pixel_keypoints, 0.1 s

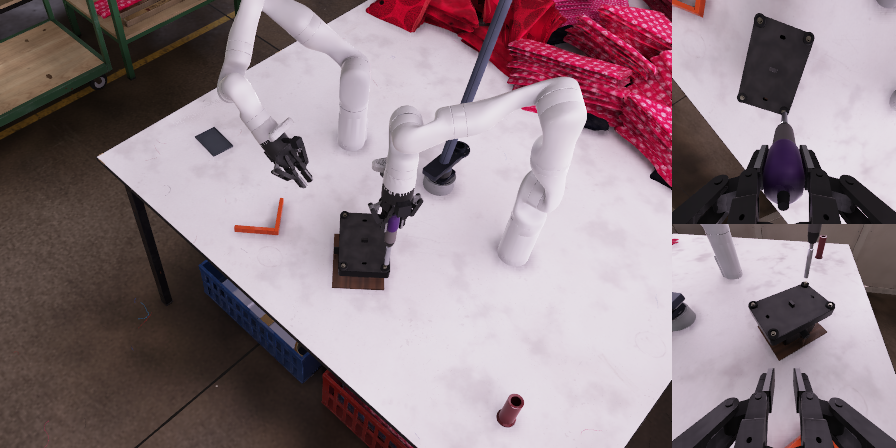R -93 -131 1862, 59 75 28, -56 64 -53, 21. L 140 -6 1637, -3 62 78, 96 -20 20, 34. Camera 1573, 3 -63 -78

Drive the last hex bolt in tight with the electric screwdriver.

R440379500 L559449504562494503547499504
